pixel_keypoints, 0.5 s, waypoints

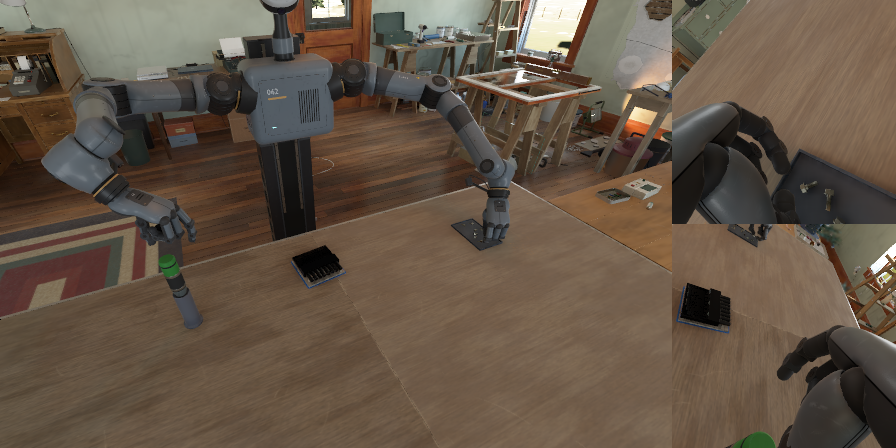R -360 34 715, 2 80 60, 100 1 -4, 46, tips 17 4 123, 27 89 124, 6 44 75, -13 40 67. L 495 47 1084, 1 80 60, 12 -60 79, 5, tips 17 -31 108, 25 -61 109, 6 -44 75, -13 -40 67. Base. Camera 722, -2 -80 -60

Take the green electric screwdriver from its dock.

R308459494316528497341530493t500500500m500500499r500500500 L658475501647518497649522504t500500500i500500500m500500500r500500500 B500500500
